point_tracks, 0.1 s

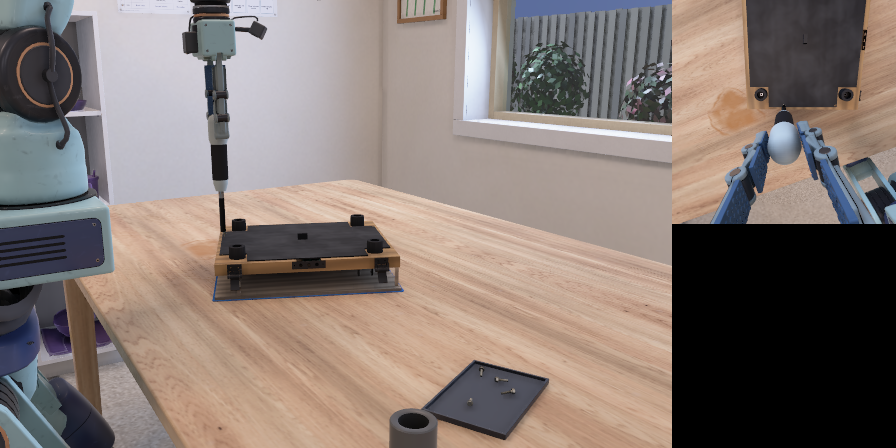R -214 -179 1198, 2 97 24, 39 21 -90, 36. Base. Camera 375, -1 -97 -24
0: (213.1, 56.7, 1.169)
1: (214.0, 123.5, 1.223)
2: (220.9, 125.9, 1.173)
base: (0.000, 0.000, 0.000)

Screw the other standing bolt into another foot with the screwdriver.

0: (213.0, 56.7, 1.169)
1: (214.6, 123.7, 1.218)
2: (220.2, 125.7, 1.177)
